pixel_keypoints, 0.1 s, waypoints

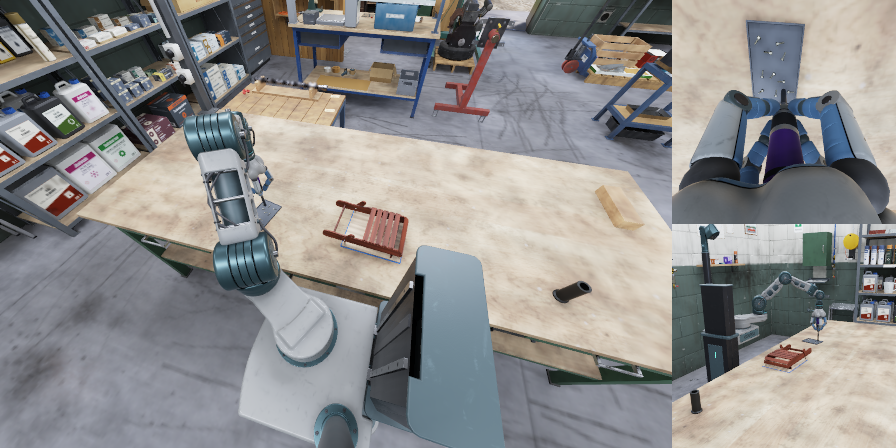R -319 -145 928, -1 60 80, -35 -75 56, 22, tips 0 -21 156, 21 0 156, 0 20 156, -20 0 155. Base. Head -75 54. Camera 778, 0 -59 -81

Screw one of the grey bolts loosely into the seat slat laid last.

R414412498423450503422442494t500525486i460492470m503468478r537492473 B500500500 E502499
